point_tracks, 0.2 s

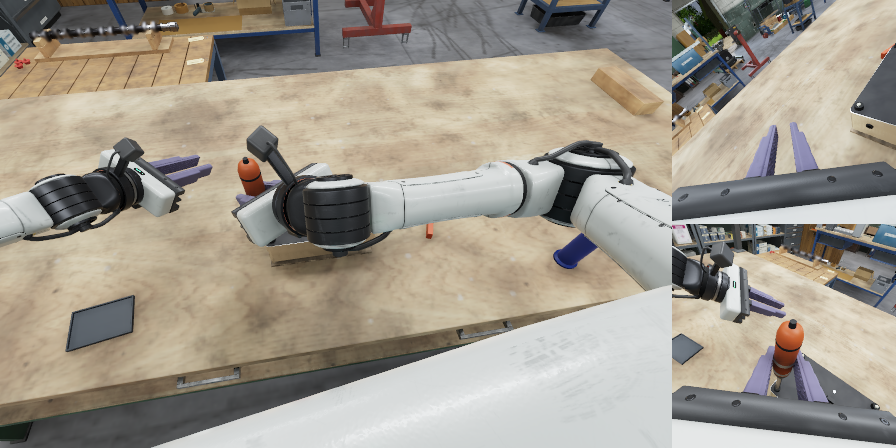R -137 -49 508, -53 -14 83, 75 -54 38, 32. L -288 -123 637, 29 -36 89, 81 59 -3, 22. Base. Head -16 55. Camera 1356, 0 -58 -81
0: (281.0, 199.8, 0.408)
1: (240.2, 202.0, 0.498)
2: (266.3, 186.4, 0.518)
10: (151.1, 177.9, 0.531)
11: (206.3, 170.6, 0.637)
12: (190.3, 158.9, 0.638)
base: (0.000, 0.000, 0.000)
head: (-0.280, 0.953)

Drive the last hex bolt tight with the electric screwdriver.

0: (281.6, 202.3, 0.413)
1: (249.3, 199.6, 0.509)
2: (259.3, 193.5, 0.517)
10: (151.2, 177.9, 0.532)
11: (206.3, 170.7, 0.638)
12: (190.4, 159.1, 0.639)
head: (-0.279, 0.953)
